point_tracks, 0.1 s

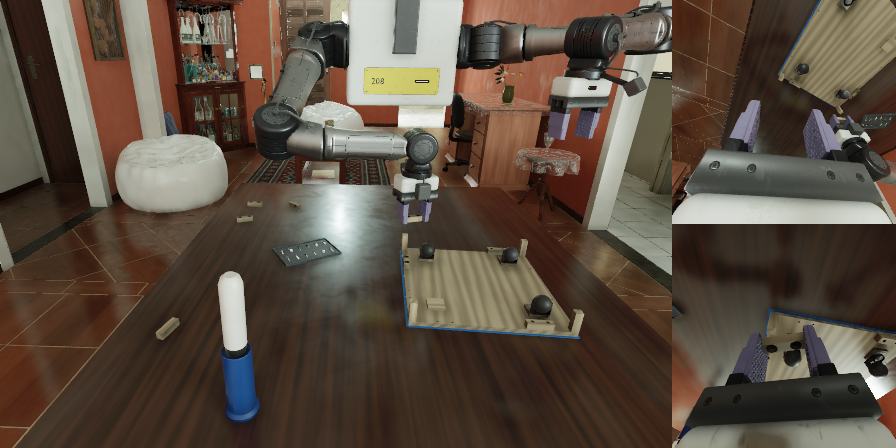R 190 -20 1006, -1 92 39, 96 -10 26, 46. L 475 -187 827, -1 92 39, -97 9 -23, 55. Base. Camera 466, 1 -92 -39
0: (416.1, 167.3, 0.960)
1: (399.8, 216.1, 0.997)
2: (424.0, 213.5, 1.015)
10: (584.5, 67.4, 0.780)
11: (554.0, 131.4, 0.818)
12: (585.2, 130.1, 0.836)
base: (0.000, 0.000, 0.000)

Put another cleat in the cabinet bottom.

0: (428.9, 168.9, 0.950)
1: (413.0, 216.9, 0.996)
2: (435.7, 216.8, 0.997)
10: (584.4, 67.4, 0.781)
11: (553.8, 131.4, 0.819)
12: (585.0, 130.2, 0.836)
